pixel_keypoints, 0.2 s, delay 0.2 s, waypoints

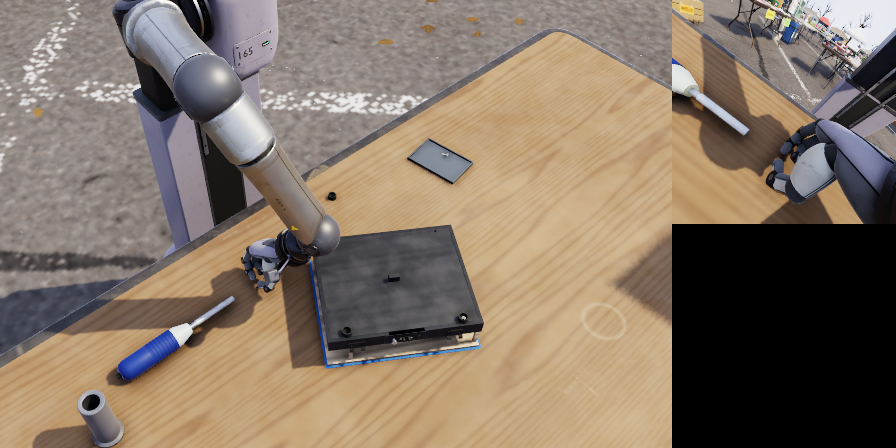R -140 106 1232, -21 79 57, -67 -55 50, 4, tips 15 28 90, 15 51 91, 6 37 62, -9 34 56. Base. Camera 1788, 1 -64 -77

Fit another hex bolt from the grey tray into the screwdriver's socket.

R430498489423584491417575489t500501500i500500500m500500500r500500500 B500500500
